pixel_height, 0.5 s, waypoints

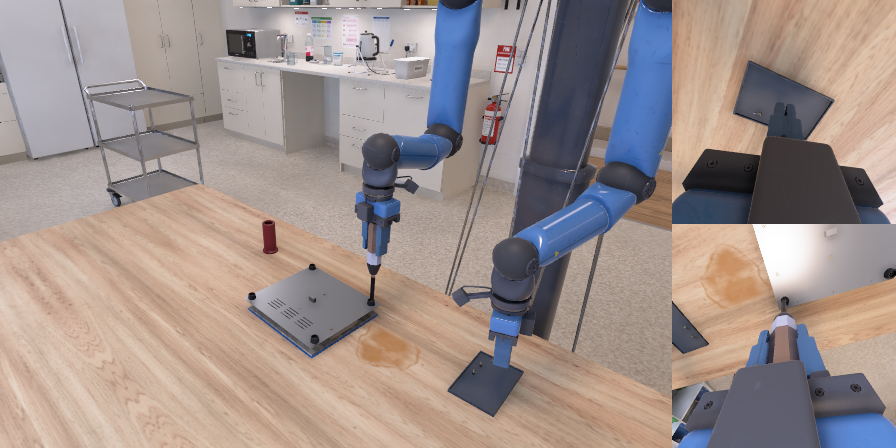R 88 497 903, -2 100 1, -63 -2 78, 33. L 323 623 678, 5 100 -2, -46 0 -89, 2. Base. Camera 694, 0 44 90, 100 0 0

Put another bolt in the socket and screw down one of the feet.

R374245197499500499490 L501358070500500500499 B500500500
